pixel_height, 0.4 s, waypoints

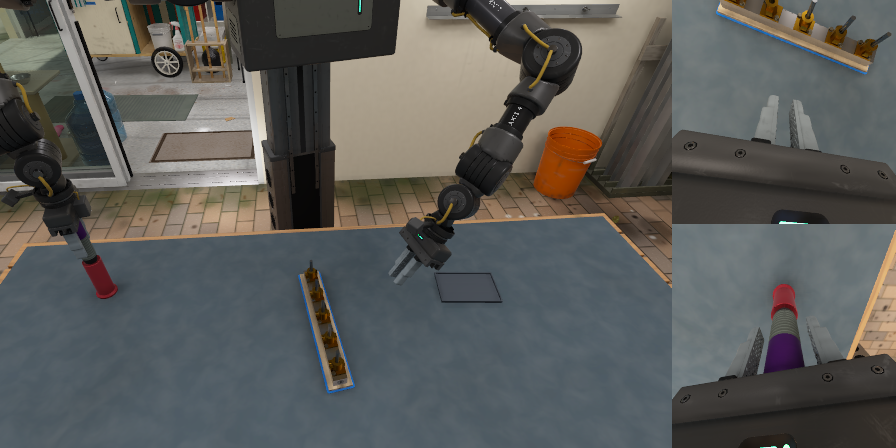R -553 617 669, 0 100 1, -35 -1 94, 52. L 144 661 622, -53 82 -21, -37 0 93, 15. Camera 777, 1 64 77, 100 -1 0

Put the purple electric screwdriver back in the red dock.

R078236179 L397275115500500500500
